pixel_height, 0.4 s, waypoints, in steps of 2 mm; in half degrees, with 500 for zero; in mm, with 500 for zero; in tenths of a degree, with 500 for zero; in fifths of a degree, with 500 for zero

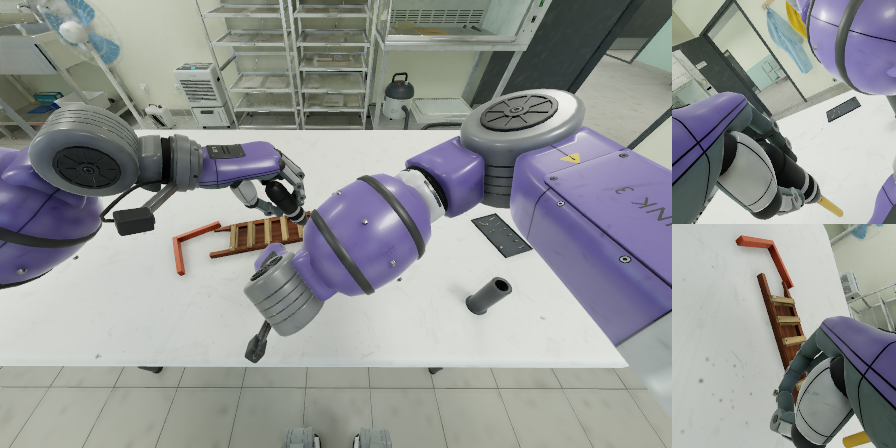R -92 431 215, 26 93 27, -75 2 66, 0, tips 18 38 106, 19 51 108, 6 44 69, -10 41 62. L -78 261 265, 34 92 19, -81 39 -44, 22, tips 15 -25 125, 23 -62 125, 6 -61 126, -10 -43 56. Base. Head 0 50. Camera 1308, 0 77 64, 100 0 0

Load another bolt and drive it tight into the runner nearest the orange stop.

R355283422490545525500t500501499i501498499m500500500r500500500 L288202524500500500485t501478494i498510496m500512495r500500500
